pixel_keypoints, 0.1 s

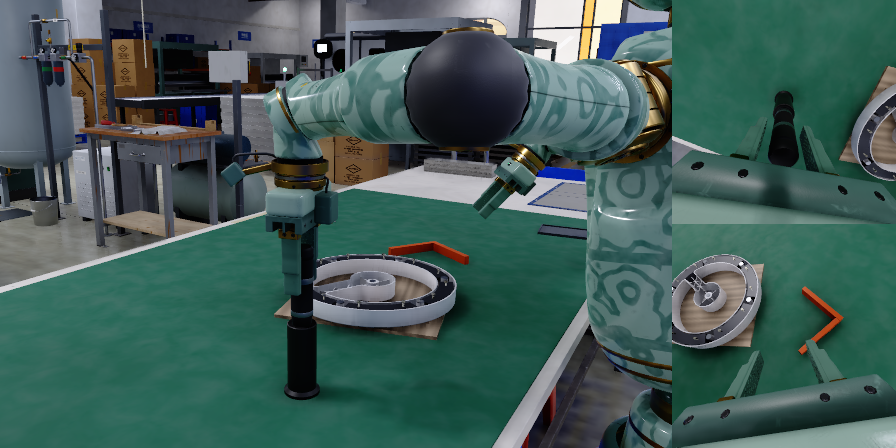R 316 -34 1273, -65 73 22, 5 -25 97, 60. L -45 69 756, -1 97 25, 30 -23 92, 47. Base. Camera 417, 1 -97 -25

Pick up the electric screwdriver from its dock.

R684413500 L465462507473587503455610510
